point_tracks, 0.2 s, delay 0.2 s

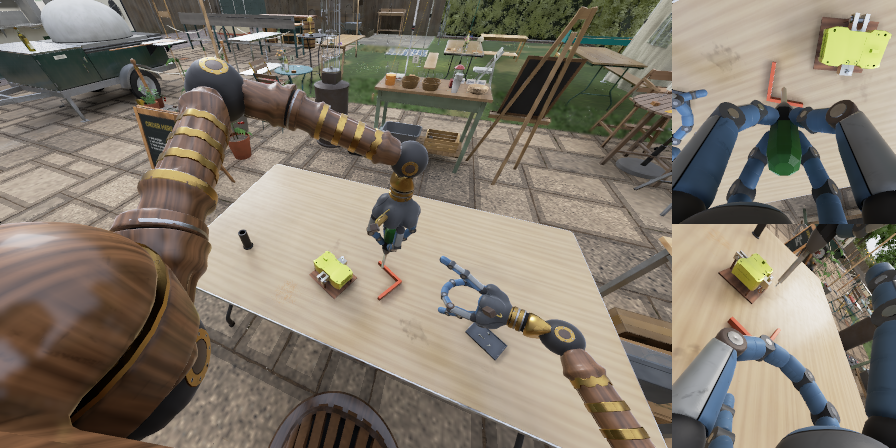R 348 207 739, -70 -25 67, 68 -52 52, 0, tips 0 -5 161, 121 0 175, 0 5 161, -121 0 175. L 168 51 717, 1 70 72, -100 5 -4, 25, tips 0 22 178, 22 0 179, 0 -22 178, -22 0 178. Base. Head 23 46. Camera 1637, 0 -70 -72
0: (483.8, 304.2, 0.659)
1: (440.5, 288.4, 0.733)
2: (443.1, 284.4, 0.744)
3: (0.000, -0.005, 0.161)
4: (0.121, 0.000, 0.175)
5: (0.000, 0.005, 0.161)
6: (-0.121, 0.000, 0.175)
10: (395.0, 211.2, 0.631)
11: (381.0, 239.3, 0.717)
12: (395.1, 238.6, 0.718)
13: (0.000, 0.022, 0.178)
14: (0.022, 0.000, 0.179)
15: (0.000, -0.022, 0.178)
16: (-0.022, 0.000, 0.178)
base: (0.000, 0.000, 0.000)
head: (0.394, 0.799)

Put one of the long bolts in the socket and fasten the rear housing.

0: (501.5, 295.1, 0.621)
1: (458.6, 295.9, 0.717)
2: (461.6, 291.0, 0.729)
3: (0.000, -0.011, 0.163)
4: (0.145, 0.000, 0.158)
5: (0.000, 0.011, 0.162)
6: (-0.145, 0.000, 0.158)
10: (366.2, 208.1, 0.680)
11: (359.1, 236.1, 0.762)
12: (366.6, 232.9, 0.771)
13: (0.003, -0.005, 0.160)
14: (-0.018, 0.001, 0.151)
15: (0.001, 0.014, 0.152)
16: (0.015, 0.000, 0.152)
head: (0.392, 0.799)
